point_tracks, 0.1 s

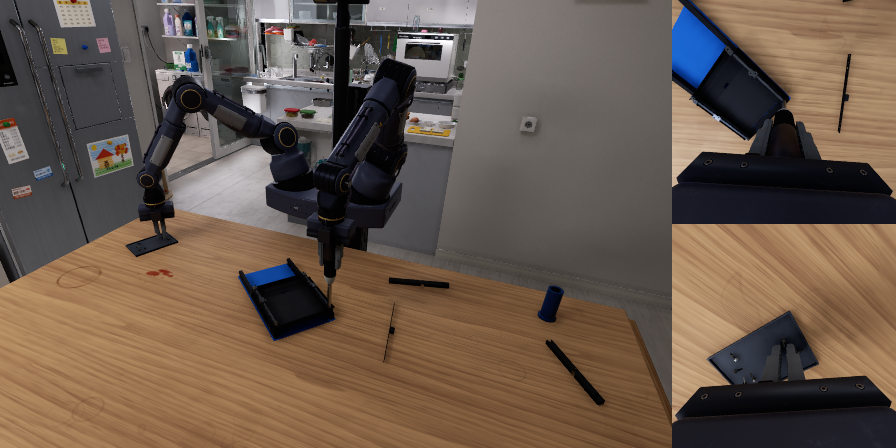R -631 40 1417, -2 89 46, 94 -14 32, 8. L -14 96 993, -3 89 46, 93 20 -32, 32. Base. Camera 723, 3 -89 -46
0: (154.5, 203.8, 1.362)
1: (156.5, 234.6, 1.413)
2: (164.8, 233.5, 1.421)
10: (330.4, 218.5, 0.938)
11: (338.8, 263.2, 0.985)
12: (320.0, 258.5, 1.002)
base: (0.000, 0.000, 0.000)

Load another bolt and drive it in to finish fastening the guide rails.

0: (155.0, 205.6, 1.366)
1: (156.8, 236.3, 1.416)
2: (165.4, 235.1, 1.425)
10: (330.6, 219.8, 0.940)
11: (333.1, 262.7, 0.993)
12: (325.8, 260.9, 0.999)
